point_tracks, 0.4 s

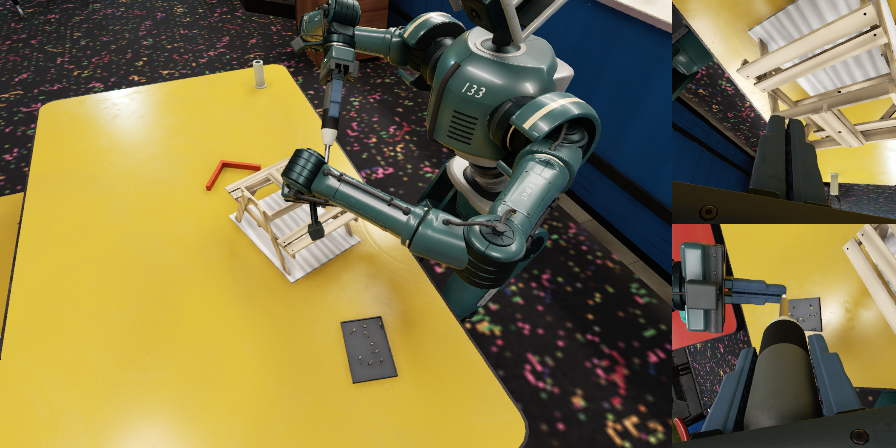R -10 -227 928, -11 99 0, -24 -3 97, 36. L -32 -46 918, 8 18 98, -99 -11 10, 2. Base. Camera 885, 0 -71 -70
0: (336.6, 55.3, 0.928)
1: (333.3, 110.1, 0.901)
2: (327.2, 115.8, 0.955)
10: (311.5, 185.6, 0.801)
11: (314.3, 200.2, 0.920)
12: (324.7, 201.3, 0.917)
base: (0.000, 0.000, 0.000)

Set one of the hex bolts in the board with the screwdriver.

0: (336.7, 54.8, 0.928)
1: (331.4, 111.5, 0.918)
2: (329.1, 113.6, 0.937)
10: (312.0, 183.7, 0.801)
11: (315.1, 198.5, 0.919)
12: (324.7, 199.5, 0.917)
